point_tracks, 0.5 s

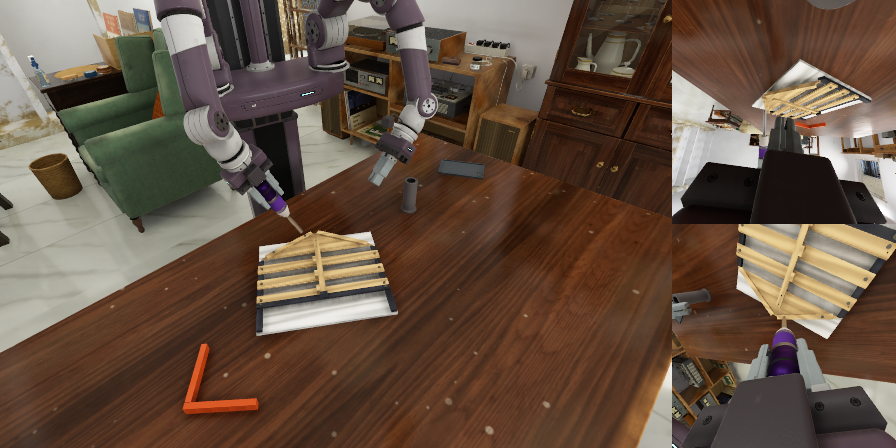R -153 -65 832, 39 54 75, -66 73 -18, 35. L 106 -120 954, -52 84 12, 53 44 -72, 2. Base. Camera 1423, -5 -78 -63
0: (239.0, 161.0, 0.742)
1: (277.6, 186.9, 0.836)
2: (261.4, 203.7, 0.827)
10: (399.1, 139.3, 0.940)
11: (377.0, 179.7, 0.947)
12: (372.1, 176.9, 0.962)
base: (0.000, 0.000, 0.000)

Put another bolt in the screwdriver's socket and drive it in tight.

0: (257.6, 129.7, 0.726)
1: (295.8, 162.6, 0.810)
2: (290.0, 169.2, 0.808)
10: (398.8, 139.6, 0.940)
11: (376.6, 180.0, 0.948)
12: (372.1, 177.4, 0.962)
